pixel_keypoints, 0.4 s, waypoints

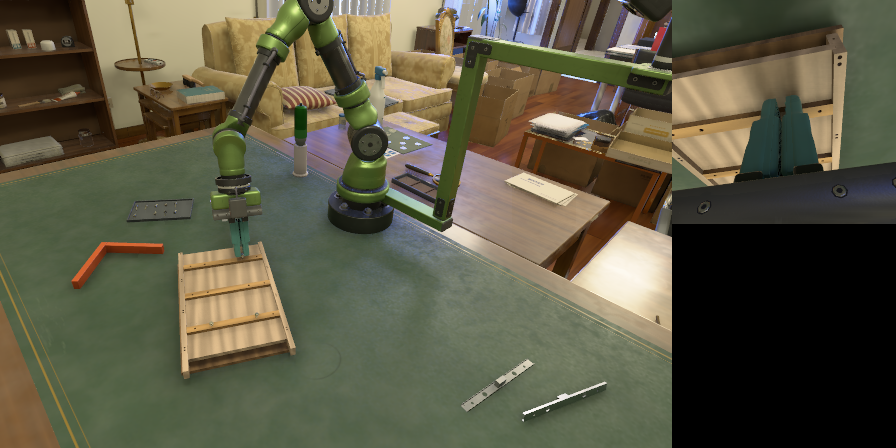R -196 52 879, 5 96 27, 95 -13 29, 6. Camera 1331, 5 -85 -53

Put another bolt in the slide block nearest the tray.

R397444496393532493413528498
